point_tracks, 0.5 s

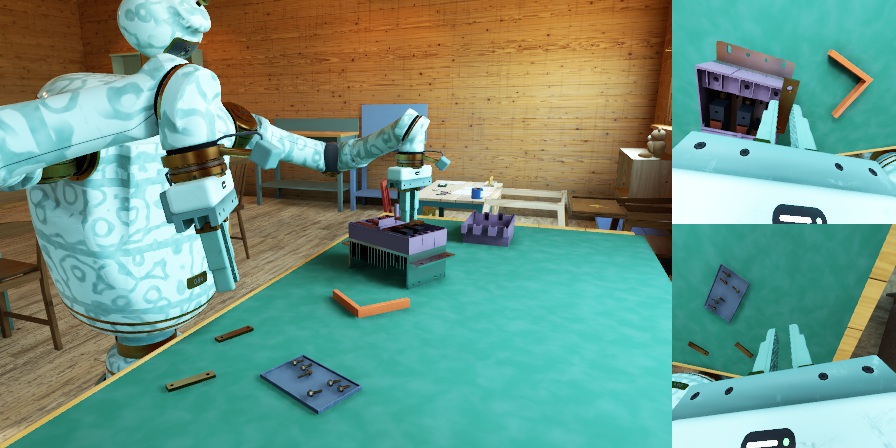R -129 62 577, 19 95 24, 2 24 -97, 17. L 176 -19 1193, 1 97 22, -75 15 -65, 17. Base. Camera 445, -1 -97 -23
0: (198.9, 176.3, 0.549)
1: (228.2, 270.7, 0.595)
2: (222.0, 281.4, 0.560)
10: (408.9, 165.6, 1.167)
11: (402.7, 216.2, 1.181)
12: (412.7, 214.0, 1.205)
base: (0.000, 0.000, 0.000)

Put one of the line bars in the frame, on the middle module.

0: (198.9, 176.4, 0.549)
1: (228.1, 270.8, 0.595)
2: (222.0, 281.5, 0.560)
10: (414.8, 169.2, 1.230)
11: (410.9, 216.6, 1.251)
12: (416.1, 215.5, 1.263)
